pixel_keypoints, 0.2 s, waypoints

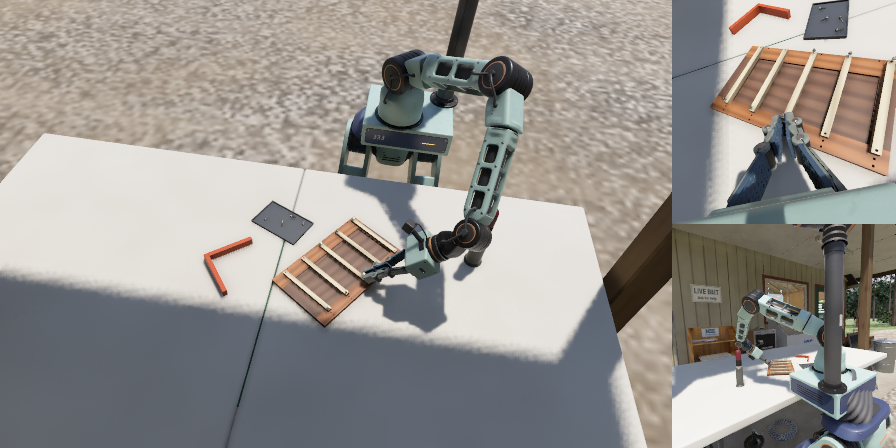R 89 126 1226, -75 36 55, 15 -72 68, 6. Base. Camera 1035, 5 -66 -75

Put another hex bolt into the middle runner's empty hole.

R574550499535577501535568497 B500500500
